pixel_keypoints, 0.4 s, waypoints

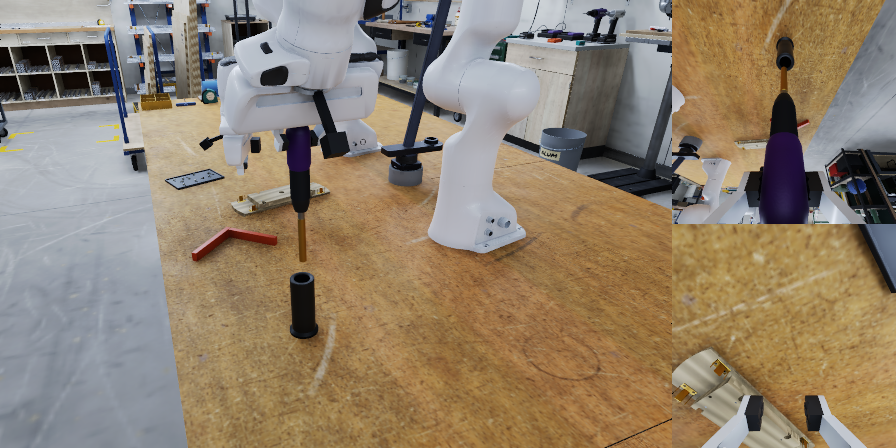R -256 -156 1316, 0 90 43, 1 -43 90, 34. L -52 -117 661, -19 65 73, -89 20 -41, 34. Camera 509, 0 -90 -44

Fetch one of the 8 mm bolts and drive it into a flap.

R376335528377401537385397517 L474254499455373510468370489
